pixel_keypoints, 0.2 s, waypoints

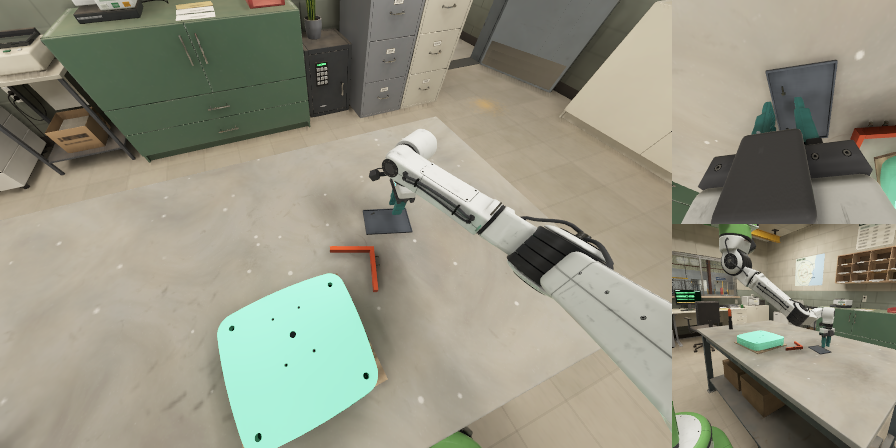R 193 -57 740, 0 56 83, 10 83 -55, 30. Base. Head -20 56. Camera 1384, 0 -56 -83

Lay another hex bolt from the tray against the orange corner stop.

R568433501557468494559479508 B500500500
